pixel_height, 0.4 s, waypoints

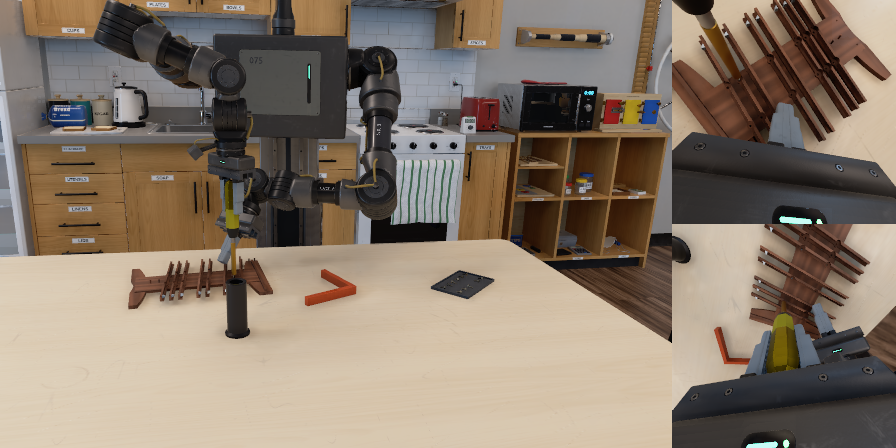R -229 313 1244, 0 100 1, -76 0 65, 29. L -267 462 1316, -34 77 -55, -85 0 53, 0. Base. Camera 503, 1 27 96, 100 -2 0

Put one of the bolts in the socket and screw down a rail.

R232207187500500500471 L223257042500500500501 B500500500
